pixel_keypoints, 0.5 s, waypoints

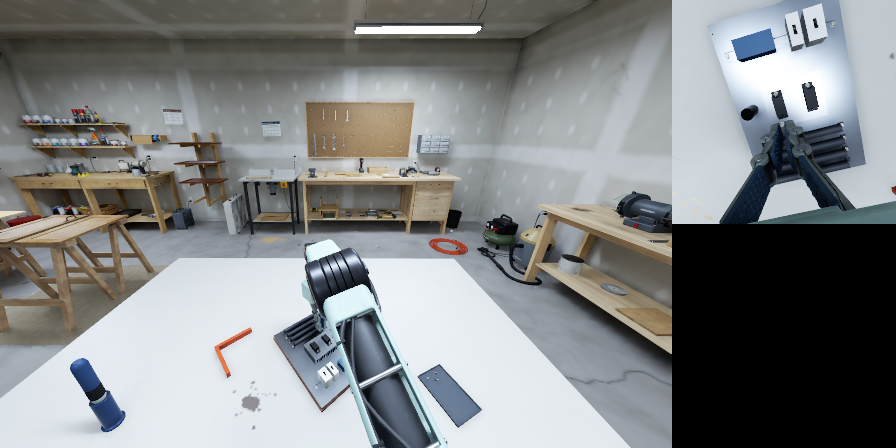R -54 356 800, 4 95 32, -77 23 -59, 6. Base. Camera 721, 0 -93 -37

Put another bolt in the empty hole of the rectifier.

R482606502486646498482649506 B500500500
